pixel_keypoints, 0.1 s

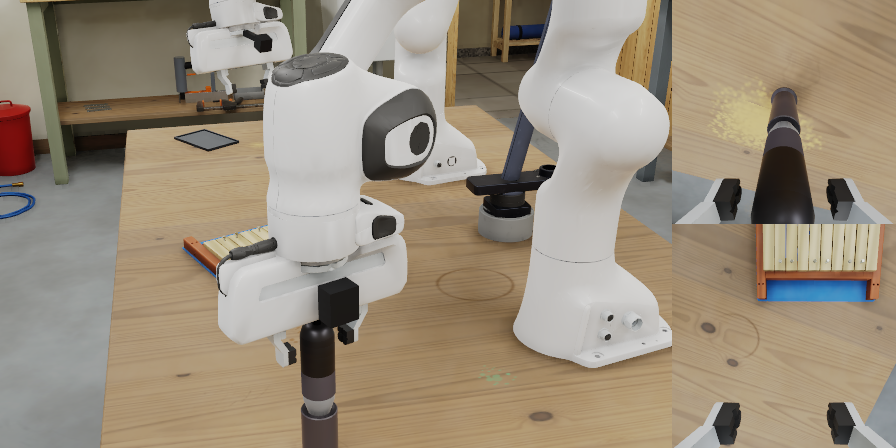R -168 -267 1562, 18 97 16, -84 23 -50, 60. L -19 119 828, 2 92 39, 84 -22 49, 60. Camera 625, -2 -92 -40

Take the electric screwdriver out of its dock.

R400197500 L478512500497664488464682512
